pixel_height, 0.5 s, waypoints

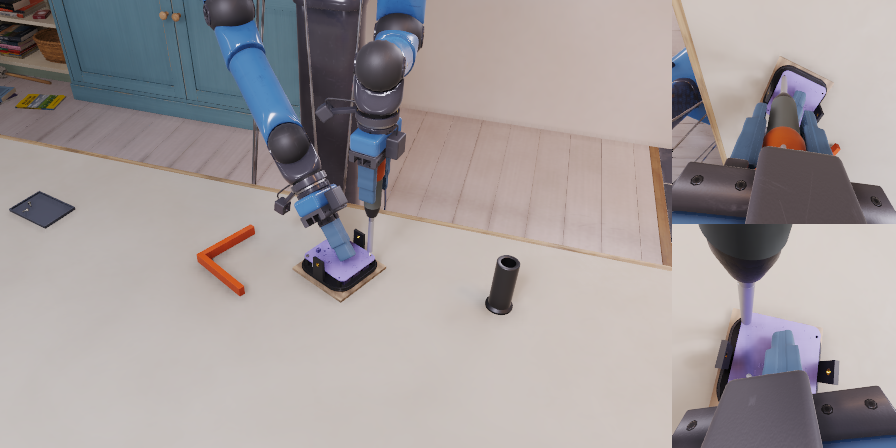R 18 755 864, 46 71 -53, -42 -35 -84, 0. L 65 621 877, 0 100 0, -49 0 -87, 37. Base. Camera 807, 0 62 78, 100 0 0

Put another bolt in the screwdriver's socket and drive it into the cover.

R345252051500500500502 L371188184500500500490 B500500500
